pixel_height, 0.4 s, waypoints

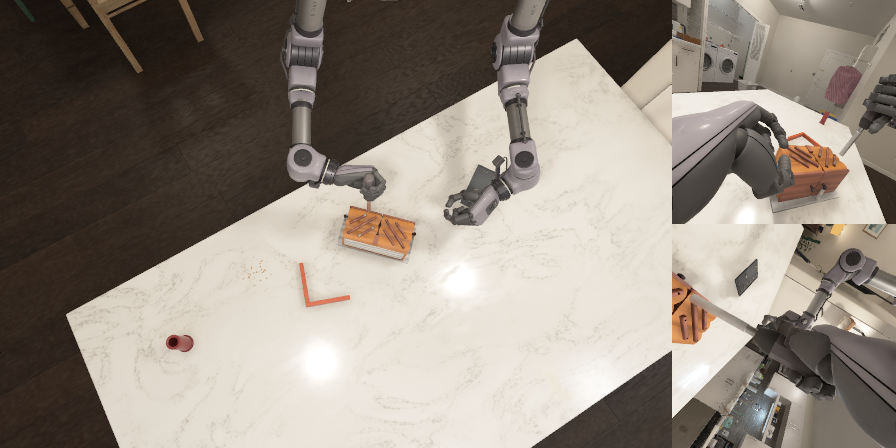R 107 1064 366, 56 17 -81, 82 4 58, 0, tips 63 97 78, 20 33 77, 5 29 63, -10 29 60, -27 40 71. L 290 1167 394, -85 52 12, 23 16 96, 2, tips 16 -34 108, 22 -58 110, 5 -44 74, -11 -40 66, -27 -38 59. Base. Camera 1358, 0 96 29, 100 0 0

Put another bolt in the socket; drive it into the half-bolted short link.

R385195321490493487500t502498502i500501496m500501496r500501497l500500499 L448205165475533464499t500500500i500500500m500500499r500500500l500500500
